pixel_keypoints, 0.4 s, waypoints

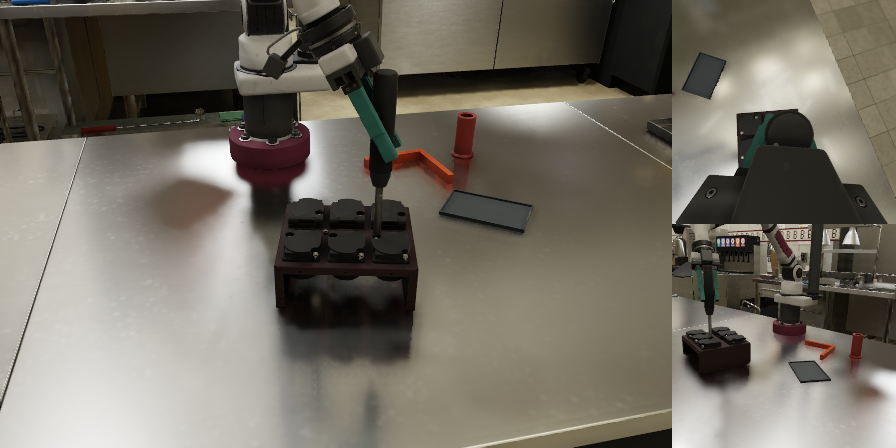R 68 -99 767, 48 81 35, -20 48 -85, 30. Camera 531, 1 -86 -51

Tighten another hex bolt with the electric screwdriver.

R508252501554376485552385517
